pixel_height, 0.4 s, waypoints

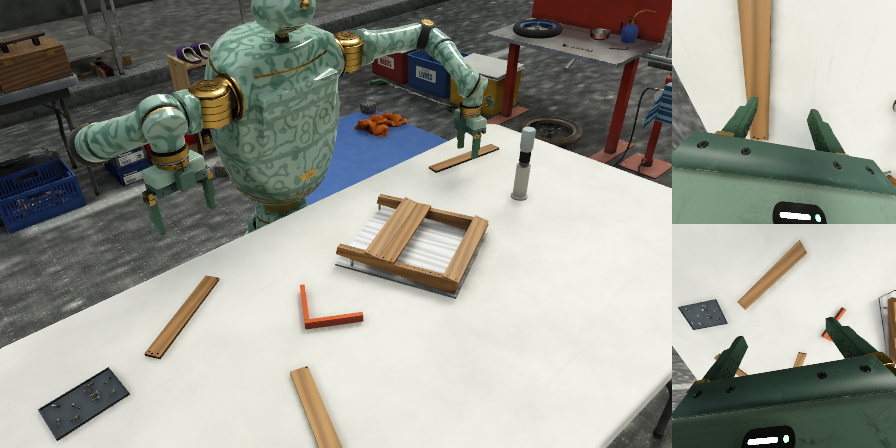R -340 607 935, 0 100 0, 70 0 72, 110. L 367 831 1579, 1 100 0, 37 0 -93, 70. Base. Camera 893, -3 57 82, 100 6 0

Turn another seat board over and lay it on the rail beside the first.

R185214287500501500500 L467149063501501500500 B504421559
